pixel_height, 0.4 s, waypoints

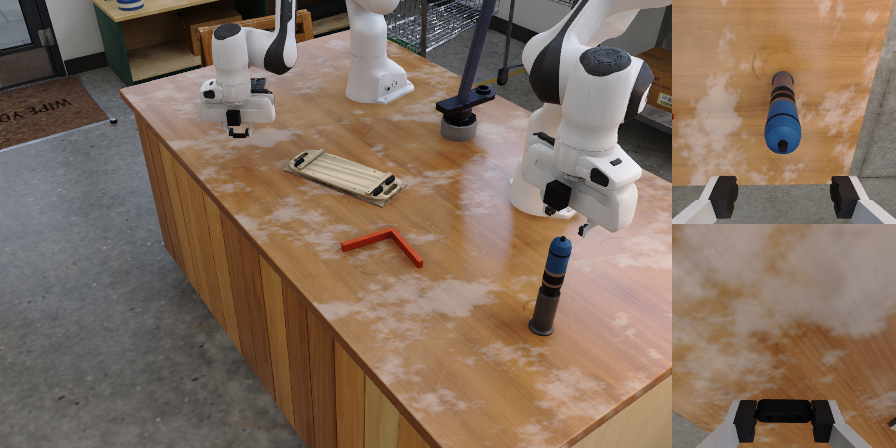R -278 854 1547, 0 100 0, 100 0 -7, 36. L 377 654 869, 1 100 0, 54 -1 -84, 62. Camera 917, -1 60 80, 100 2 0

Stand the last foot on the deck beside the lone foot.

R271135067500451500465 L566217263500500500500
